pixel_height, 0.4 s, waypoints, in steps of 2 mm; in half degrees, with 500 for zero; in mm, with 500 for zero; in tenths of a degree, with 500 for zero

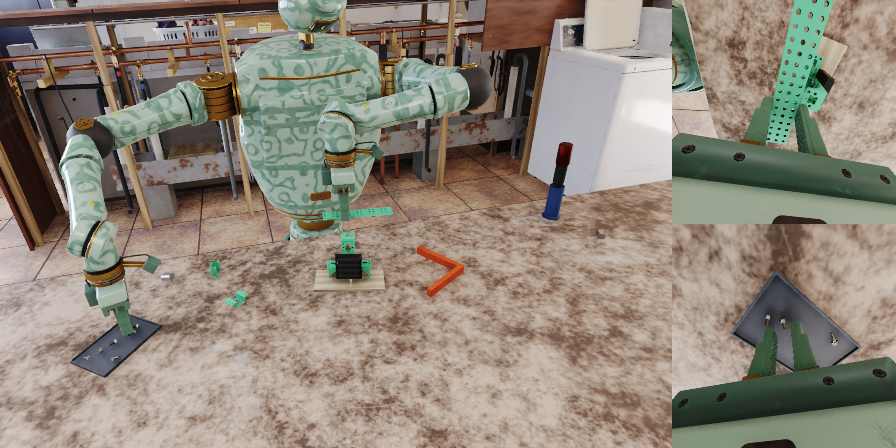R -459 601 680, 0 100 1, 48 1 -88, 18. L -4 474 897, 1 100 0, 7 0 -100, 28. Base. Camera 1392, -2 49 87, 100 5 0

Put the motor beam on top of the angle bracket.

R126324396499500500500 L334215454499511501496 B500500500
